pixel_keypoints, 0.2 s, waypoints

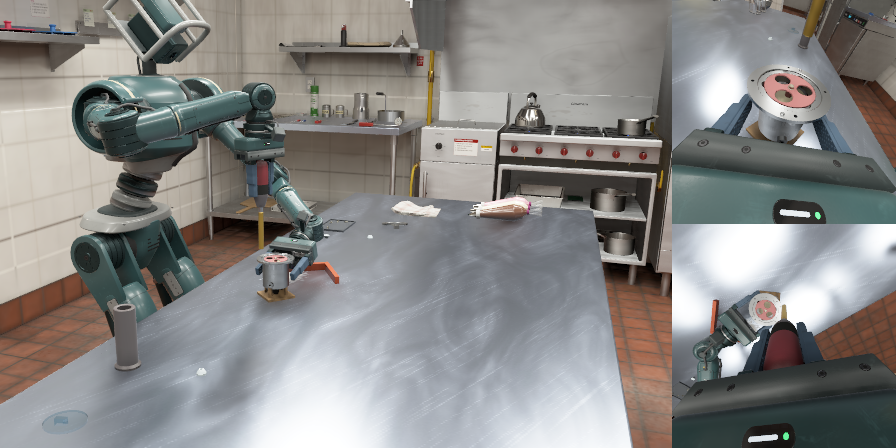R -171 -76 1508, 0 97 22, -66 17 -73, 35. L -143 115 1608, -38 49 -78, -92 -11 38, 84. Base. Camera 553, 1 -97 -24

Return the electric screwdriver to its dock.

R407367468412448460405450477 L468519518430552519467560520 B500500500
